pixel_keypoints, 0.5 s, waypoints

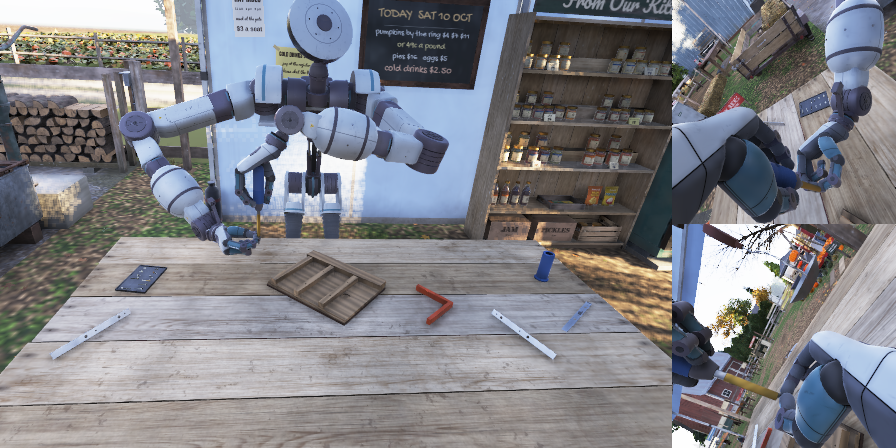R -238 53 1231, 100 1 -10, -9 53 -85, 0, tips 24 50 133, 28 65 135, 9 55 82. L -237 -73 1173, 6 94 33, 95 -15 26, 22, tips 22 -30 153, 33 -74 154, 10 -72 155. Base. Camera 750, 5 -90 -43

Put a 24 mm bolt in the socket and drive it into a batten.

R387523500t501503498i500498500m500500500 L415399498424459496415460499t501474493i497514495m499511495
